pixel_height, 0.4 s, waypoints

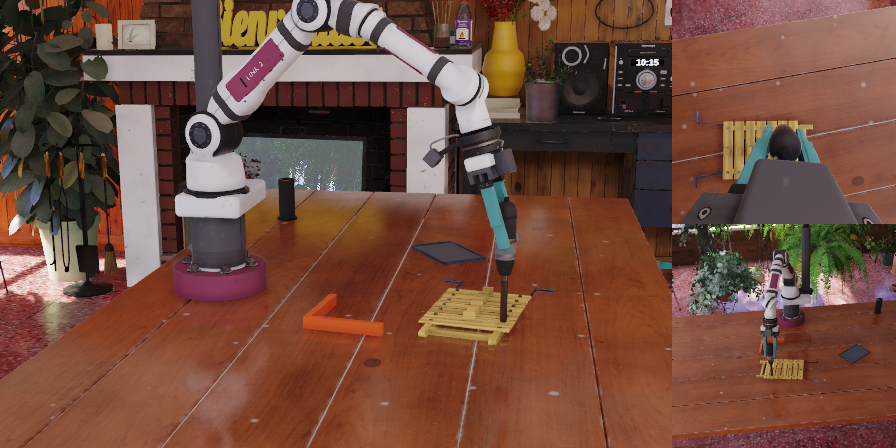R 262 363 1440, 27 95 -14, -45 0 -89, 33. Camera 514, 0 23 97, 100 1 0

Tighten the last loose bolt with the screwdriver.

R506240146500500500468
